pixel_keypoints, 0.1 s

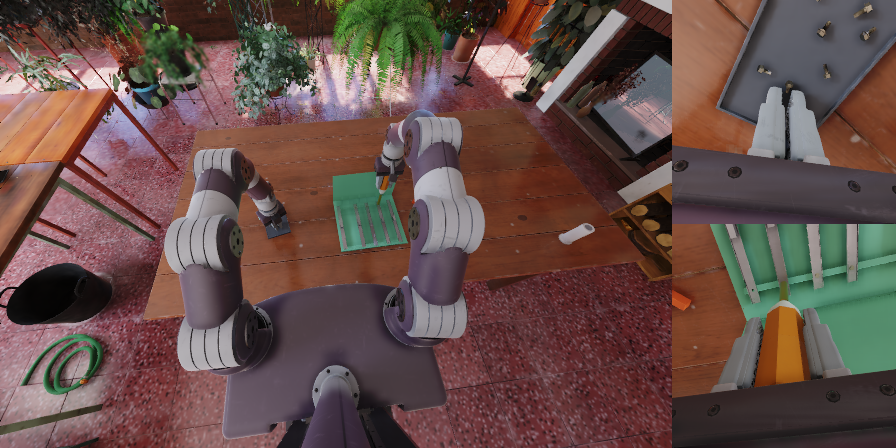R 185 -154 865, -1 50 87, -99 9 -6, 35. L -241 7 922, 0 50 87, 77 -55 32, 7. Base. Camera 1585, 0 -50 -87

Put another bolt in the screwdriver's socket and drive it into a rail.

R553405500553438500542440501 L433478506445498507437506503 B500500500
